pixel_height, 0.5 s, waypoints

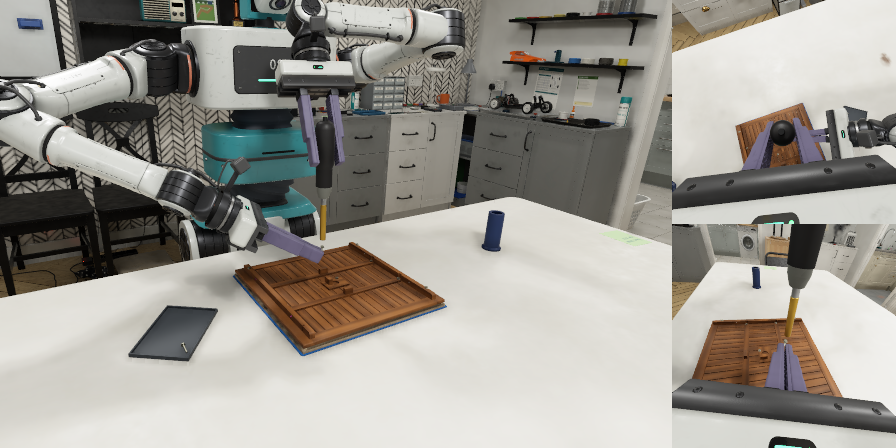R -28 350 776, 84 50 23, 27 1 -96, 2. L -10 168 769, 17 87 -46, -94 0 -35, 34. Base. Camera 457, 1 35 94, 100 -3 0

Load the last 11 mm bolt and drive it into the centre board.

R313246120500514500499 L326156290500500500466 B500500500
